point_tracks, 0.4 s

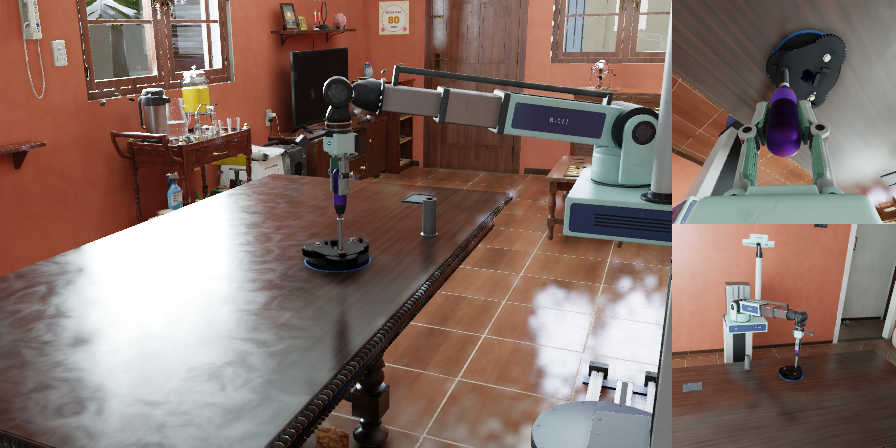R 9 -90 1638, 2 96 28, -43 -24 87, 33. Base. Camera 578, -2 -96 -28
0: (337.7, 136.7, 1.605)
1: (343.6, 188.0, 1.615)
2: (334.1, 183.9, 1.661)
base: (0.000, 0.000, 0.000)

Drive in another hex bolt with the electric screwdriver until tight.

0: (337.8, 140.7, 1.607)
1: (340.7, 190.6, 1.631)
2: (337.1, 189.0, 1.649)
